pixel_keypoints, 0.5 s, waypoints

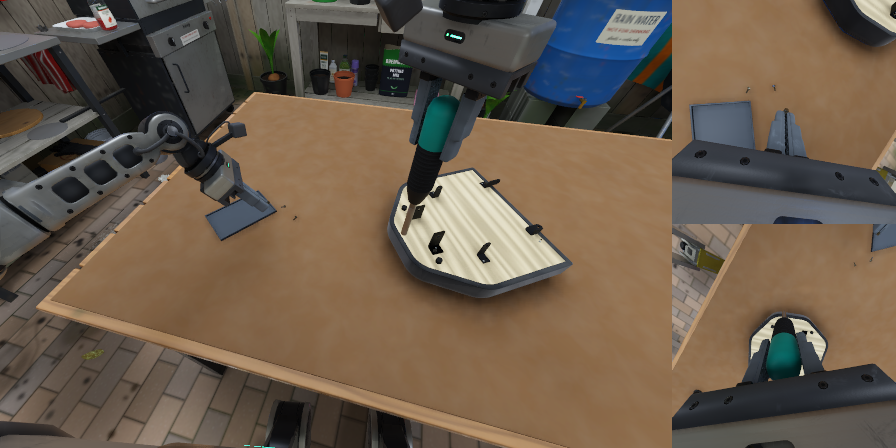R 116 -98 307, -1 65 76, -64 -59 49, 35. L -160 -42 558, 55 49 68, 35 61 -72, 2. Base. Head 4 50. Camera 486, 0 -64 -77

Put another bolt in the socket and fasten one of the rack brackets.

R563155637557346610533326587 L420445545479468473478461464 B500500500 E499500
